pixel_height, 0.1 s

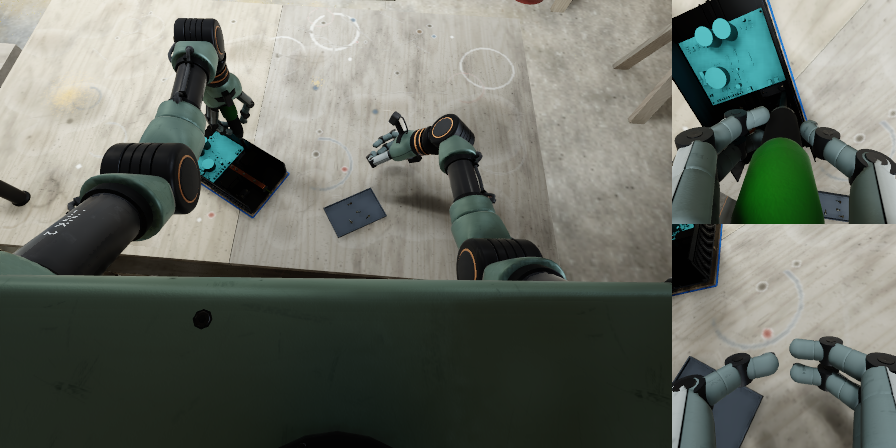R 99 736 489, -60 73 33, 60 14 79, 8, tips 0 -13 129, 12 12 130, -12 12 131. L -254 670 531, -2 100 1, 83 2 56, 28, tips 0 23 145, 12 -21 146, -12 -23 146. Base. Camera 830, 0 93 36, 100 0 0

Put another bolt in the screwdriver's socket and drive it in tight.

R372151094500500500501t500500500i500500500m500500500 L234124154499500499503t500502500i500497500m500499500 B500500500
